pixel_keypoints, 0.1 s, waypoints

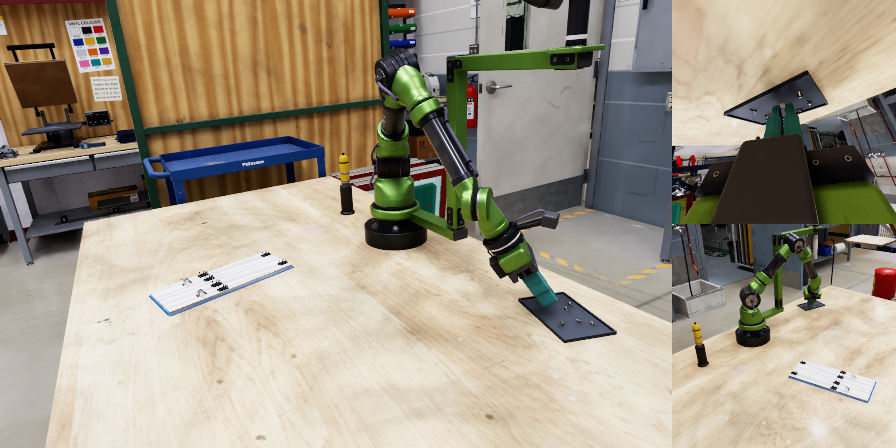R 390 134 851, 62 78 11, 27 -34 90, 6. Camera 473, -8 -94 -33

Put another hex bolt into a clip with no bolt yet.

R671539503709617506707609500
